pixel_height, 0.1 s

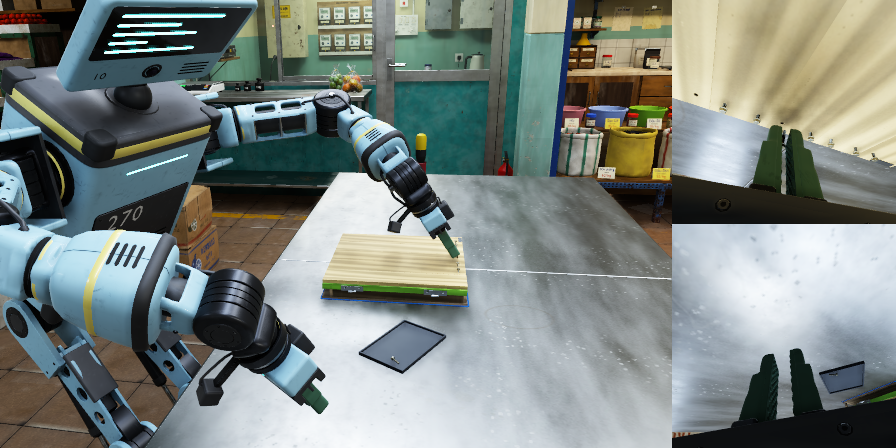R -44 474 622, 40 85 34, -64 0 77, 13. L 256 492 1171, 53 85 2, -3 0 100, 6. Base. Camera 563, -1 34 94, 100 3 0

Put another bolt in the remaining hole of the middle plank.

L452250069500500500494 B500500500
